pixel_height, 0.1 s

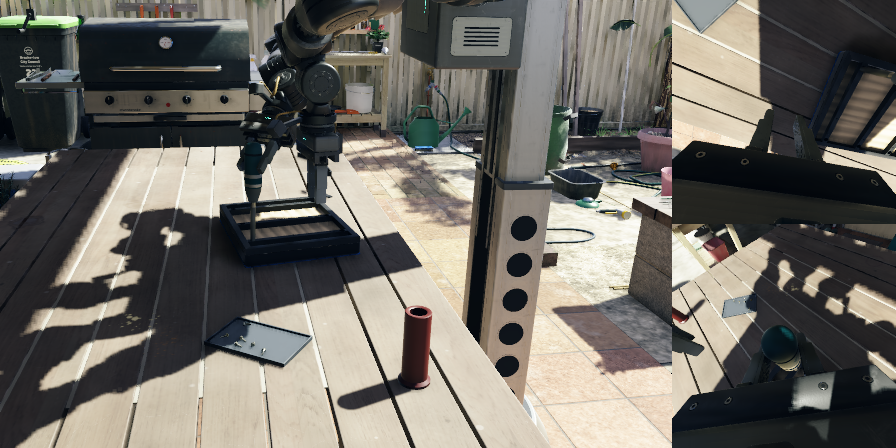R -165 339 1275, -32 61 -72, -92 -1 40, 35. L -30 362 1161, 0 100 0, -35 0 94, 28. Base. Camera 543, 1 34 94, 100 -2 0

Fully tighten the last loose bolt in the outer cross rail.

R251165202501500499465 L316193181 B500500500
